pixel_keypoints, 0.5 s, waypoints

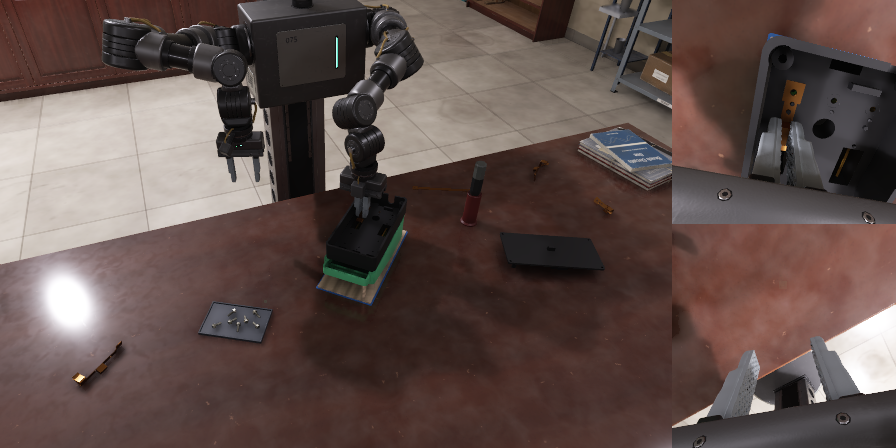R -234 -123 1303, 1 77 64, -100 2 -1, 50. L 69 -33 1329, 1 76 65, 92 25 -31, 7. Base. Camera 922, 0 -77 -64

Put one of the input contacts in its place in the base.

R403367500 L526424501529482501521479499
